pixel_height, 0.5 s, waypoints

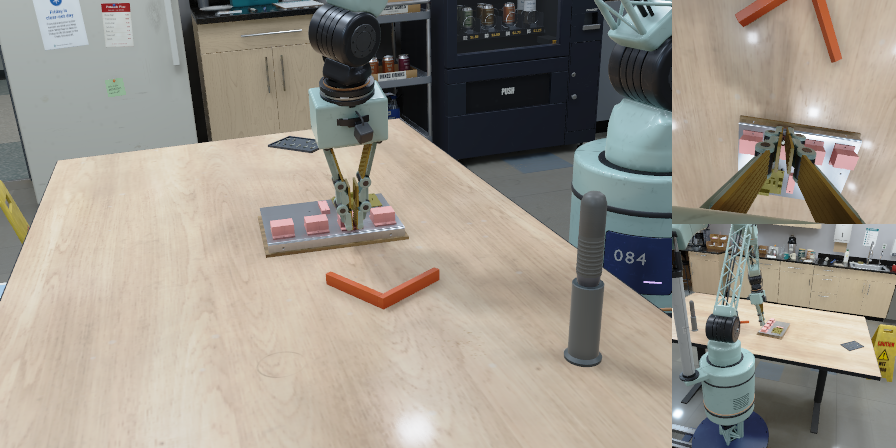R -1 491 1240, -1 98 21, -98 3 -17, 6. Base. Camera 550, -2 38 93, 100 6 0

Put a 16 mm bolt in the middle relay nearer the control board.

R352218051500500500494 B500500500
